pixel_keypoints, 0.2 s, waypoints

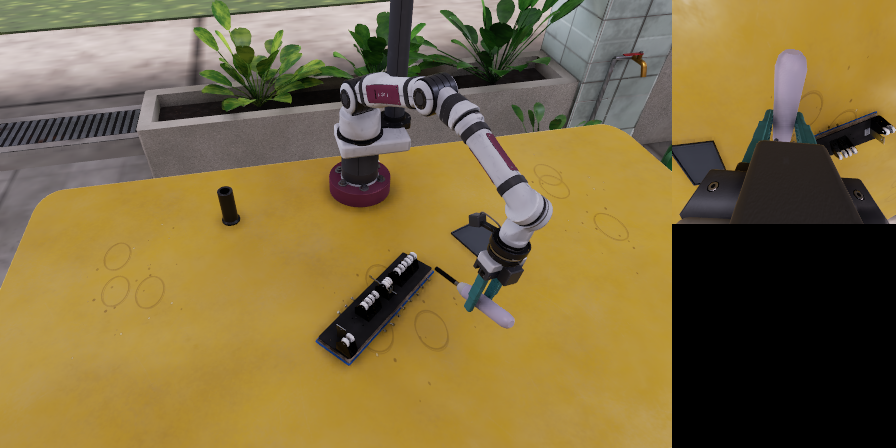R 280 154 956, -14 73 66, -90 17 -39, 30. Camera 860, -2 -73 -68

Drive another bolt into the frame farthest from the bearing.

R664551518651611511644617522
